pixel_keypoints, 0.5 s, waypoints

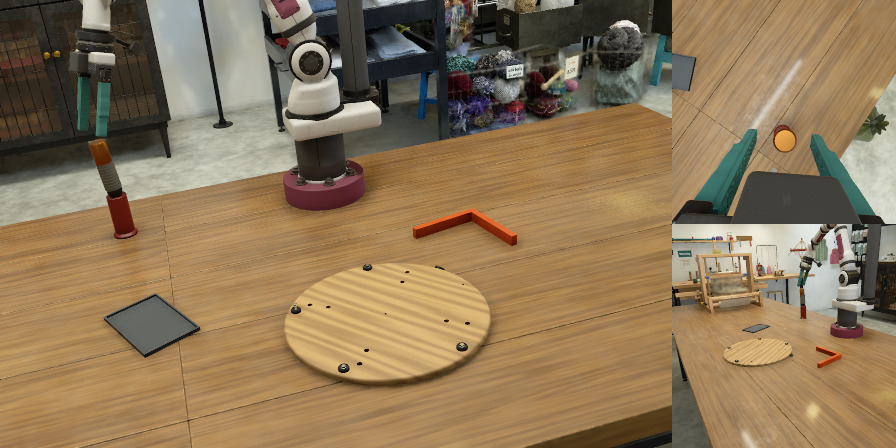R -455 -181 1369, -12 97 23, -69 -24 68, 62. Camera 634, -10 -89 -45

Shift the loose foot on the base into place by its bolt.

R260251488264353497252347481
